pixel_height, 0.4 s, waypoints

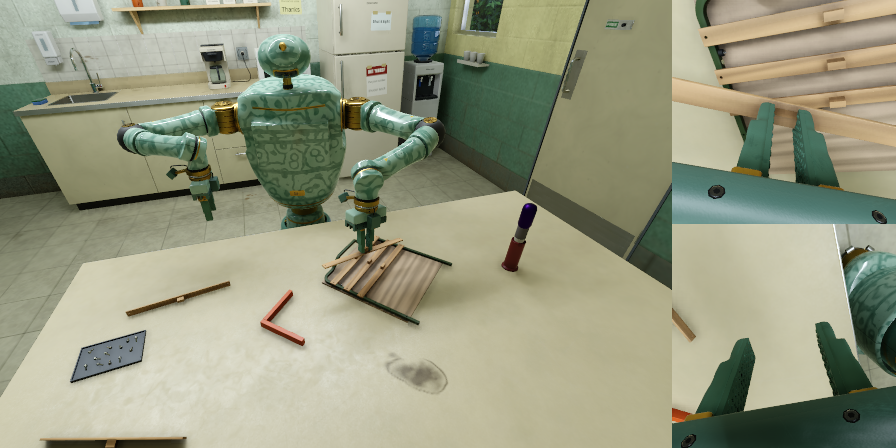R -416 521 873, 0 100 0, -16 0 99, 50. L 66 575 741, -2 99 -15, 84 9 53, 17. Base. Camera 692, -2 55 83, 100 3 0

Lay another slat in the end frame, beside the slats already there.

R210211172500500500500 L396253093515456501494 B500500500
